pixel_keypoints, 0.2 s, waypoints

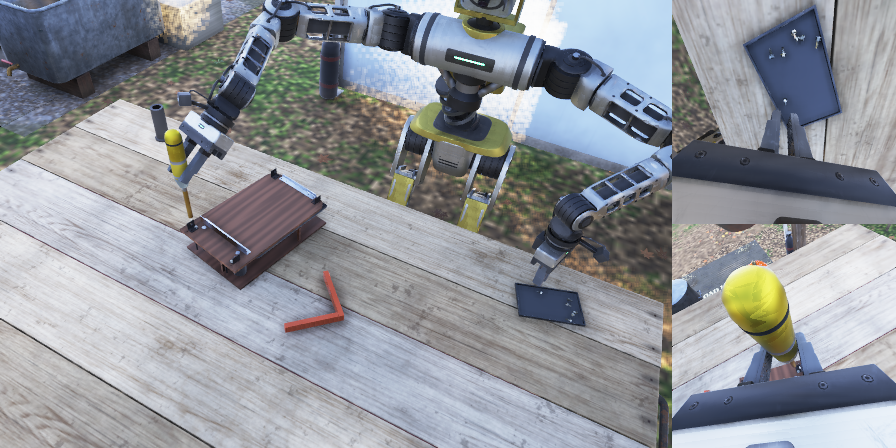R -328 -108 1042, -59 81 5, -69 -53 49, 33. L 478 125 1159, -5 72 69, -72 46 -52, 11. Base. Camera 921, 6 -71 -70

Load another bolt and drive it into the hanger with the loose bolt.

R376362510349437512337422507 L719530508 B500500500
